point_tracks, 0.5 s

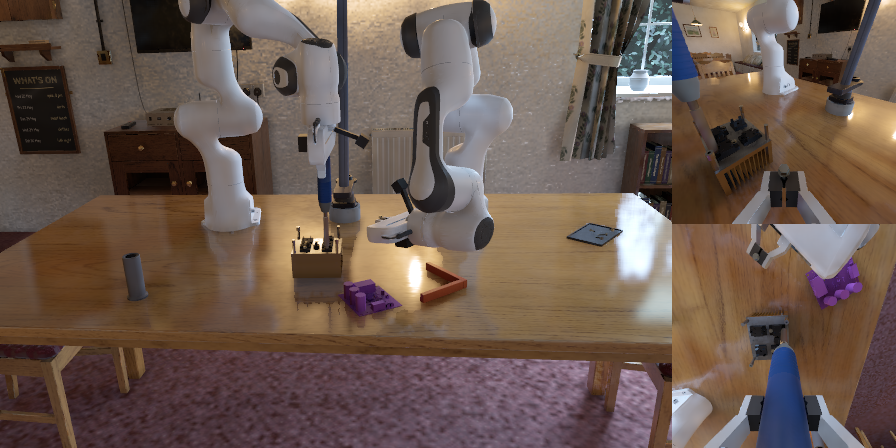R -30 -126 1288, 4 94 35, -11 35 -93, 32. L 115 -4 1352, -68 -9 73, 72 -26 64, 3. Camera 585, -4 -94 -34
0: (319.7, 116.5, 1.247)
1: (323.6, 165.8, 1.312)
2: (320.6, 171.6, 1.264)
10: (421.5, 225.6, 1.264)
11: (385.4, 220.0, 1.359)
12: (379.1, 222.4, 1.345)

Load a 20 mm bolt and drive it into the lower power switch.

0: (319.7, 120.7, 1.250)
1: (322.7, 171.4, 1.301)
2: (321.6, 173.7, 1.282)
10: (421.5, 225.5, 1.264)
11: (385.0, 220.1, 1.358)
12: (379.5, 222.2, 1.345)
